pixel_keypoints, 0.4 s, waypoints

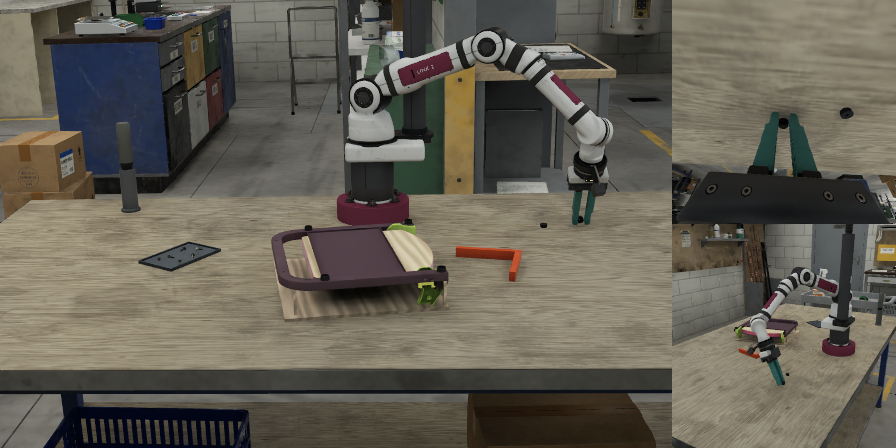R 551 -12 2089, 6 74 67, -100 0 8, 15. Camera 635, -3 -96 -29

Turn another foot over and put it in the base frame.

R749424499749485499736485498
